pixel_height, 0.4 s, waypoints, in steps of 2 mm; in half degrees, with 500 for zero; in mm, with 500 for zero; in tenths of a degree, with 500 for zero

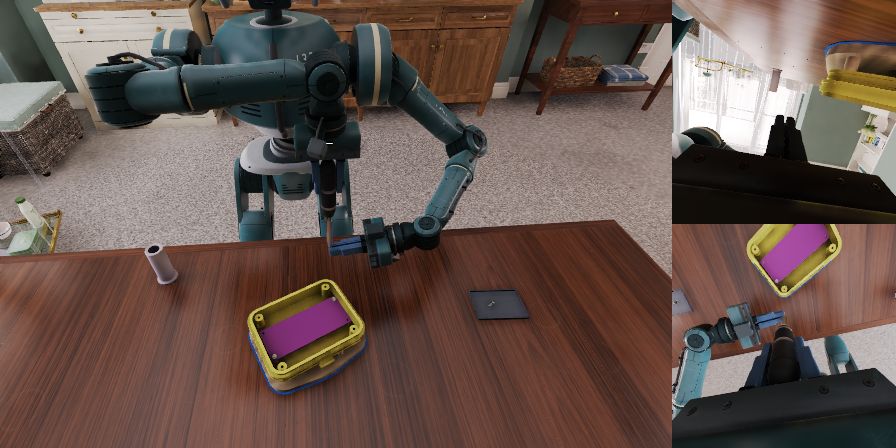R -16 413 549, 0 100 1, -100 0 -8, 30. L -6 592 550, -98 18 -7, 7 0 -100, 3. Base. Camera 1462, 0 68 73, 100 0 0

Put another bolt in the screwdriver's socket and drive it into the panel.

R327184525499501500470 L333247438500500500497 B499500500
